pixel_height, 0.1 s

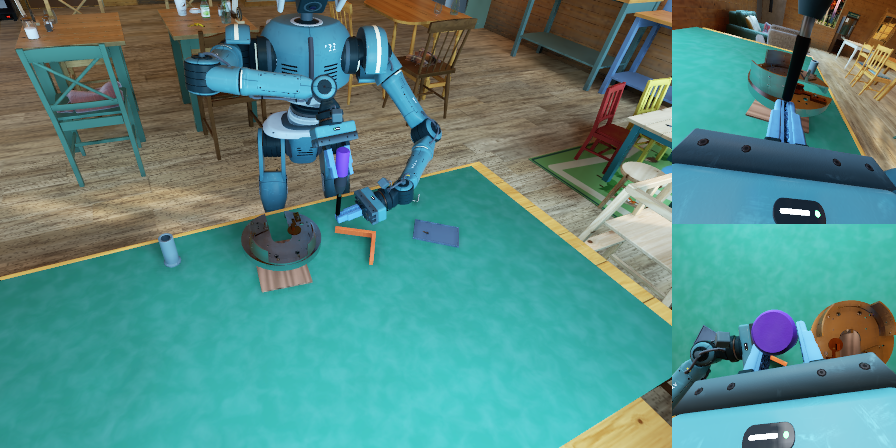R 48 574 857, 26 82 -51, -89 0 -45, 35. L 55 734 864, -89 17 -42, -42 0 91, 3. Base. Camera 876, 4 66 75, 100 -6 0

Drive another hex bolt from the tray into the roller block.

R341171302500486500466 L339216144500500500498
